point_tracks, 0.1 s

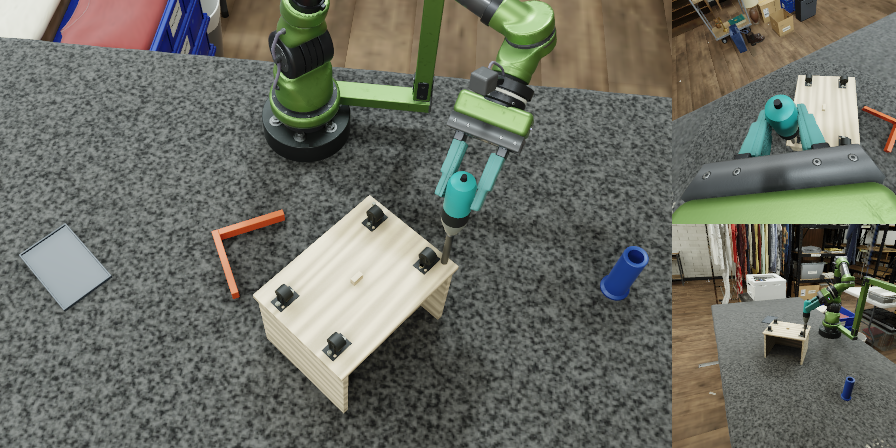R 158 -38 919, -37 92 12, -88 -39 26, 37. Camera 1108, -1 -53 -85
0: (497.1, 104.6, 0.904)
1: (480.6, 202.0, 0.911)
2: (438.8, 184.9, 0.926)

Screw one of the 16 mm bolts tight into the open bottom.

0: (496.3, 107.1, 0.907)
1: (476.4, 202.7, 0.916)
2: (441.9, 188.6, 0.928)
